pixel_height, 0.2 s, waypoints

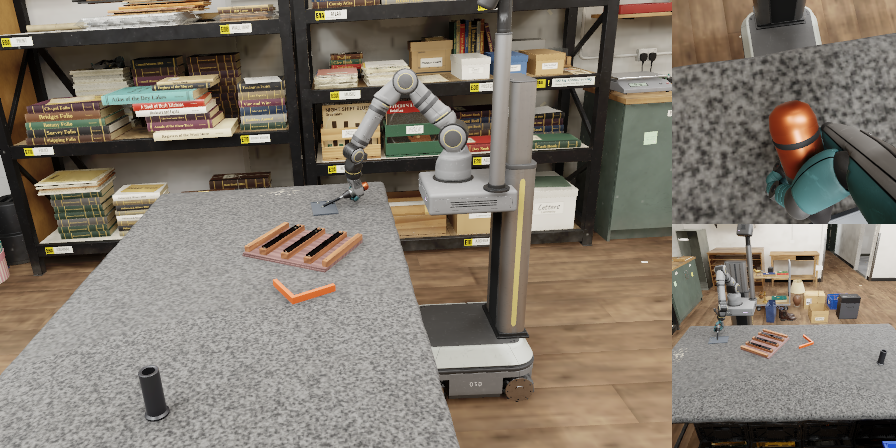R 21 713 2140, -37 61 71, 42 78 -46, 0, tips 13 31 102, 17 37 103, 5 37 101. Base. Camera 743, -2 36 93, 100 6 0

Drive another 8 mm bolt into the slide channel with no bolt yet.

R347195031500499500500t504519492i498485491m499499499 B500500500
